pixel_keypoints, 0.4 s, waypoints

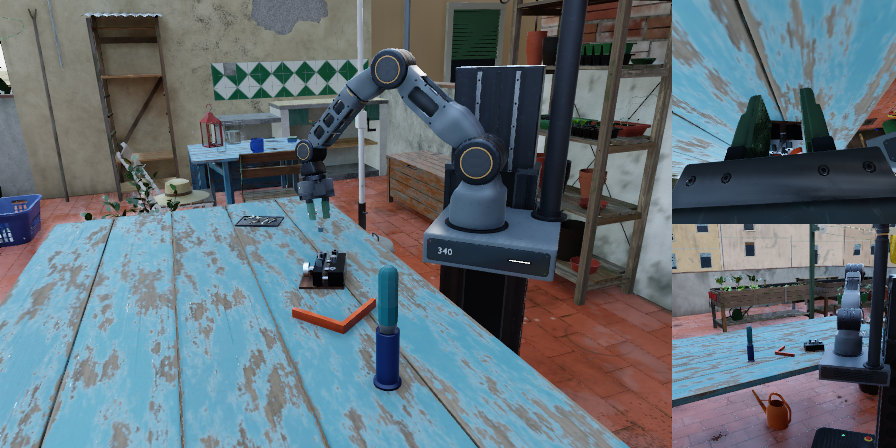R -49 -25 1401, 13 99 5, 94 -14 30, 31. Base. Camera 1277, -3 -95 -32

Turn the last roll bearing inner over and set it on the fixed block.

R475426579474481554492478556 B500500500
